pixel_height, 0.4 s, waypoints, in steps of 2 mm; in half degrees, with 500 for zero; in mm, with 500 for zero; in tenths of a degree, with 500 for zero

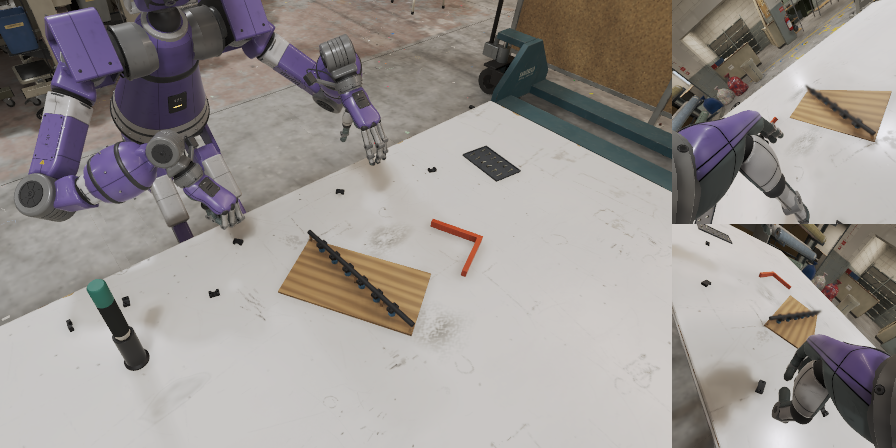R -258 762 793, -4 100 2, 93 4 -37, 4, tips 17 31 104, 19 57 102, 6 44 71, -10 40 64. L 58 648 941, 0 100 0, -61 0 80, 96, tips 15 12 123, 21 -106 124, 4 -106 125, -13 -107 122. Base. Camera 1596, 0 69 72, 100 -1 0

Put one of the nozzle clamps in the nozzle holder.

R232235394498486496515t500491502i497513505m500500502r500500502 L357148474 B500500500
